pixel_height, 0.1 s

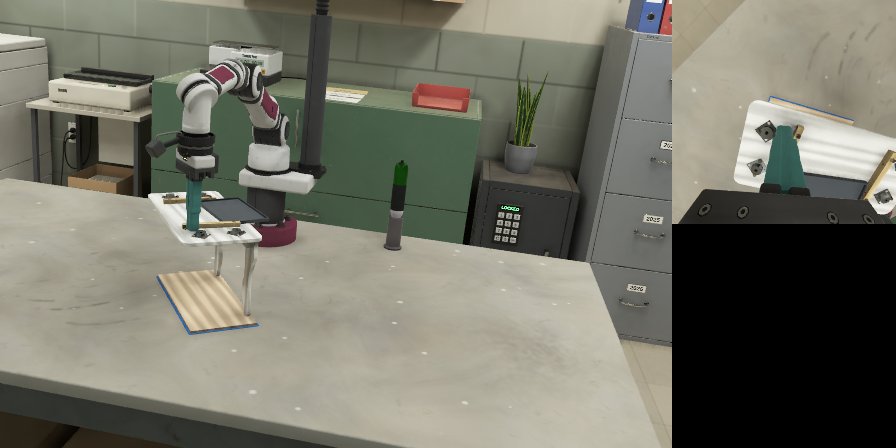R -228 462 1303, -1 100 1, -60 -1 80, 0. Camera 669, 3 32 95, 100 -9 0

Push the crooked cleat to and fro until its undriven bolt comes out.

R192223207500500500501
